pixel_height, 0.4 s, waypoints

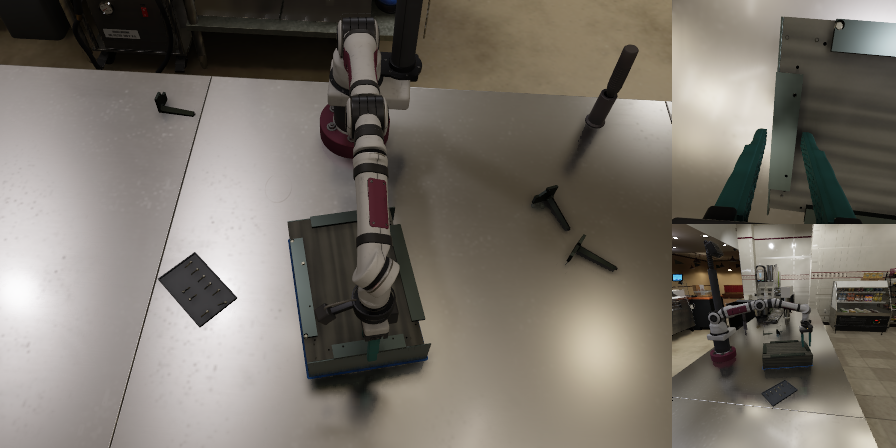R 58 1016 394, 1 100 -7, -16 7 99, 36. Camera 1108, 0 84 54, 100 0 0

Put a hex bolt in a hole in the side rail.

R368341096500500499498
